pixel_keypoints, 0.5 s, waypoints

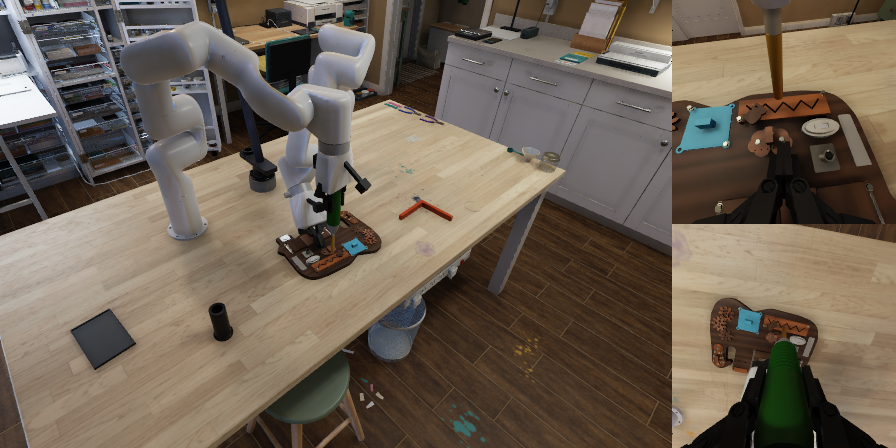R -6 -63 1012, -1 78 62, -64 47 -60, 37. L -52 50 1183, 36 93 -11, -87 29 -39, 0. Camera 826, 2 -78 -63

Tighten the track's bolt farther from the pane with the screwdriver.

R479414458483474451478479472 L469473505479528506485525506
